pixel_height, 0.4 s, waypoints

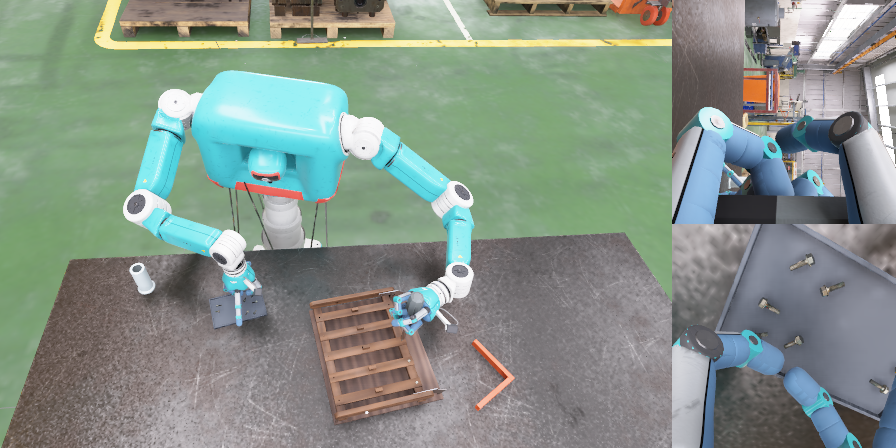R -209 1078 656, 8 100 0, -100 8 0, 6, tips 0 -10 111, 96 0 109, 0 10 111, -96 0 108. L 172 909 485, -82 0 -58, 42 -69 -59, 0, tips 0 3 115, 6 0 78, 0 -11 77, -8 0 77. Base. Camera 1105, 3 76 65, 100 -4 0

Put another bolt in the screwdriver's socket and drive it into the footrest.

R244293028500500500499t500500500i500500500m500500500r500500500 L392323193501500500503t500500500i515500439m502488440r486498440 B500500500
